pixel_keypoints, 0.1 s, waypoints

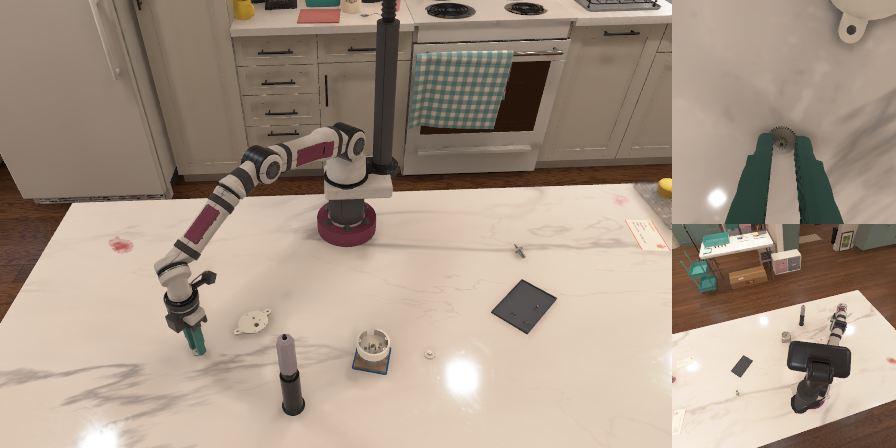R -313 277 1149, 2 77 64, 81 36 -46, 16. Camera 964, -2 -77 -64

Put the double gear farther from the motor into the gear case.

R350630502356676501367688501
